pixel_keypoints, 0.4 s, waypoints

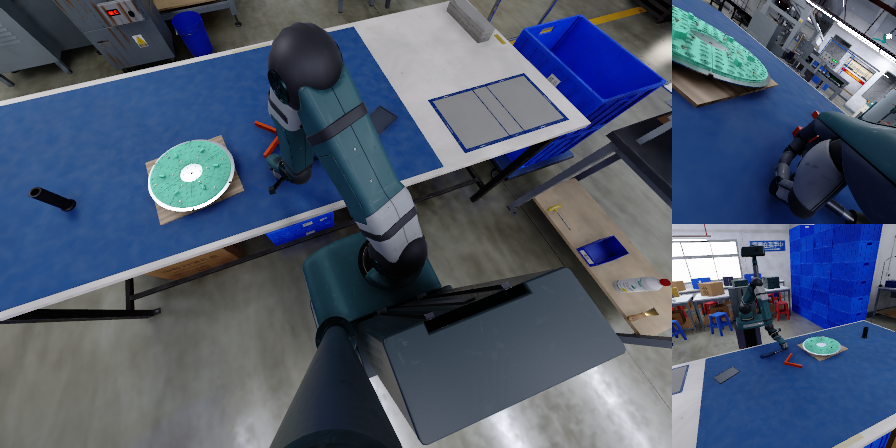R -227 -184 847, -23 27 94, -53 -84 11, 0, tips 18 41 106, 19 53 107, 6 45 63. Base. Camera 725, 0 -36 -93

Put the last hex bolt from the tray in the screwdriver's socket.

R442401501444432500440422501t500506497i501493496m500499500 B500500500
